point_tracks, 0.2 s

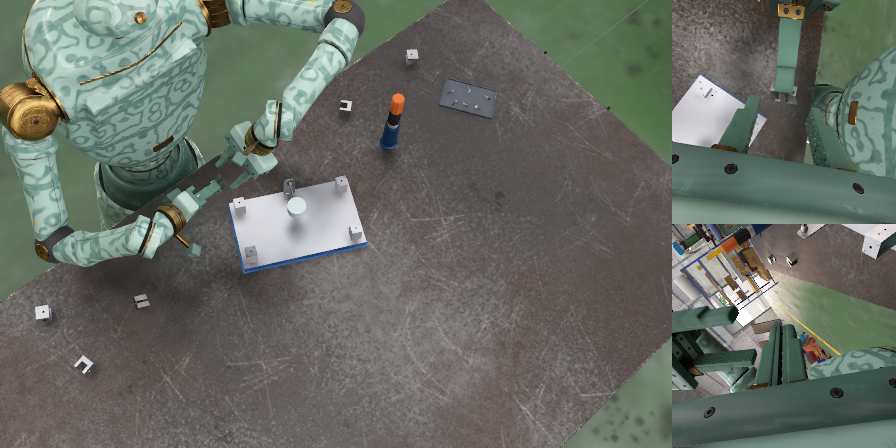R -274 -78 1740, 57 -51 65, -50 42 76, 1. L -235 -112 1714, -58 47 67, -57 -82 7, 48. Base. Camera 1795, 6 -42 -90
0: (174.2, 214.7, 1.662)
1: (213.7, 185.7, 1.732)
2: (210.2, 190.0, 1.748)
10: (256.2, 142.8, 1.634)
11: (219.4, 159.5, 1.717)
12: (236.8, 184.5, 1.712)
base: (0.000, 0.000, 0.000)

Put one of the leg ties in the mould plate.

0: (174.2, 214.7, 1.662)
1: (213.6, 185.8, 1.733)
2: (210.3, 189.9, 1.748)
10: (255.7, 143.0, 1.634)
11: (219.0, 159.7, 1.717)
12: (236.4, 184.7, 1.712)
